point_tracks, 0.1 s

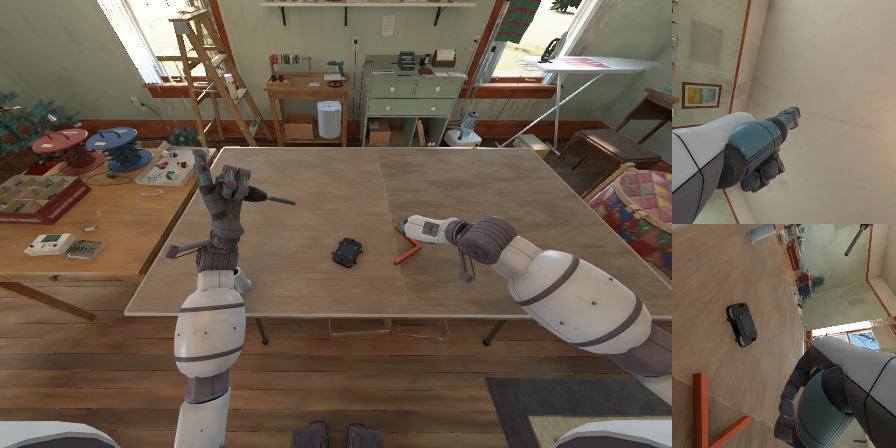R 258 17 735, 17 -2 99, -94 -29 16, 0, tips 25 51 133, 28 66 135, 9 55 83. L -180 -81 425, 64 -23 -73, 4 96 -27, 0, tips 87 -116 98, 31 -50 95, 7 -49 90. Base. Head 0 50. Camera 1492, 0 -64 -77
0: (421.4, 230.3, 0.616)
1: (416.8, 229.2, 0.733)
2: (410.7, 227.4, 0.736)
3: (0.025, 0.051, 0.133)
4: (0.028, 0.066, 0.135)
5: (0.009, 0.055, 0.083)
10: (222.6, 199.5, 0.513)
11: (239.4, 185.0, 0.422)
12: (240.2, 175.4, 0.427)
13: (0.087, -0.116, 0.098)
14: (0.031, -0.050, 0.095)
15: (0.007, -0.049, 0.090)
base: (0.000, 0.000, 0.000)
head: (0.000, 0.874)

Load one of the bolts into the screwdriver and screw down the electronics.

0: (407.0, 232.9, 0.604)
1: (404.3, 226.0, 0.720)
2: (398.0, 224.7, 0.722)
3: (0.026, 0.052, 0.132)
4: (0.028, 0.064, 0.133)
10: (222.4, 199.0, 0.512)
11: (239.2, 184.7, 0.421)
12: (240.0, 175.0, 0.426)
13: (0.083, -0.118, 0.098)
14: (0.032, -0.050, 0.091)
15: (0.007, -0.050, 0.086)
head: (0.002, 0.876)
